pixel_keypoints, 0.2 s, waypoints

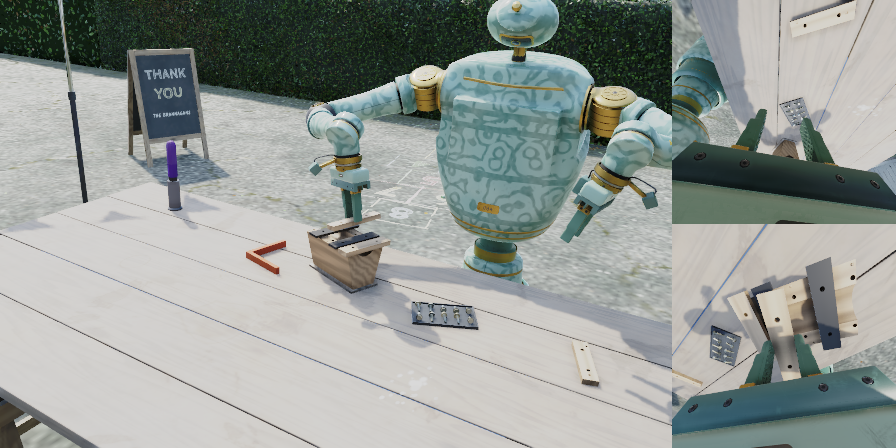R 43 -22 1436, 10 95 30, -51 -21 84, 30. L 488 18 1195, -33 79 51, -64 20 -74, 48. Base. Camera 692, 4 -93 -38

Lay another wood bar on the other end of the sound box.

R512424506514497516505490507 L771440500744526494755513493
